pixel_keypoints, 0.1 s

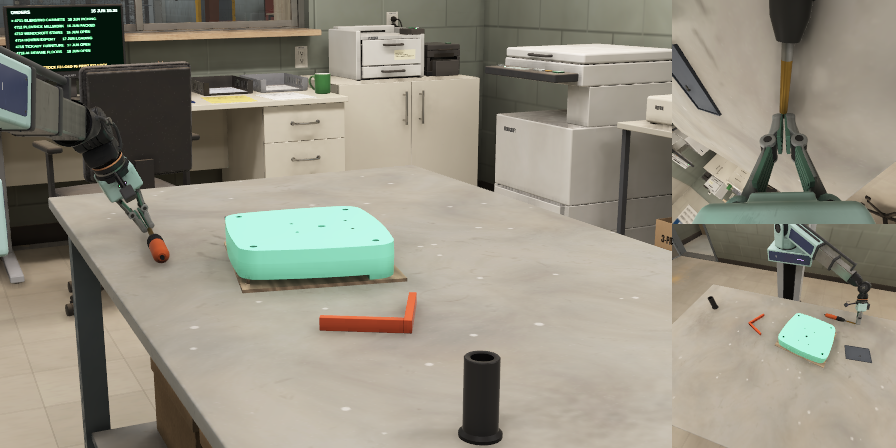R -380 -3 1939, 35 75 56, -81 54 -22, 2. Base. Camera 473, -1 -97 -23

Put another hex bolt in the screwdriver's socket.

R293417504314493500306498500
